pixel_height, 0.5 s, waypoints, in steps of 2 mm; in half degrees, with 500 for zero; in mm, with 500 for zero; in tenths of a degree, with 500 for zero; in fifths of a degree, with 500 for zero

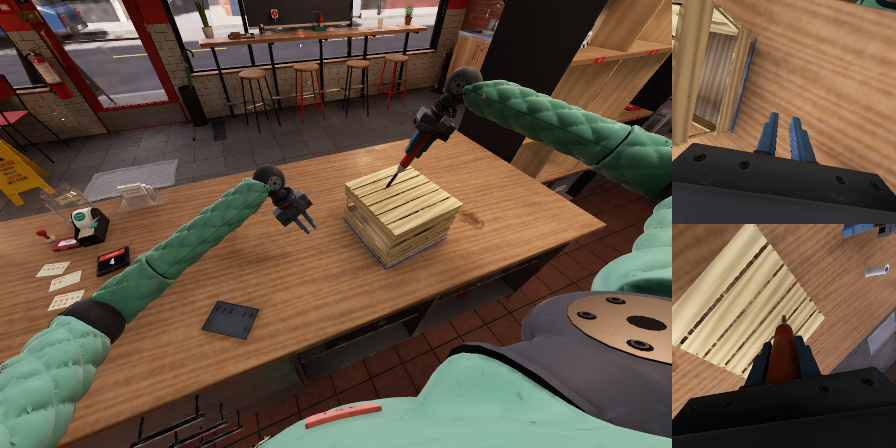R 248 399 698, -40 92 2, -92 -40 3, 30. L -88 585 539, 47 88 -4, -76 38 -52, 17. Base. Head -21 46. Camera 1523, 0 73 69, 100 0 0

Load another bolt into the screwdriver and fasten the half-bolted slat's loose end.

R431135567499496462491 L289244454544593508493 B500500500
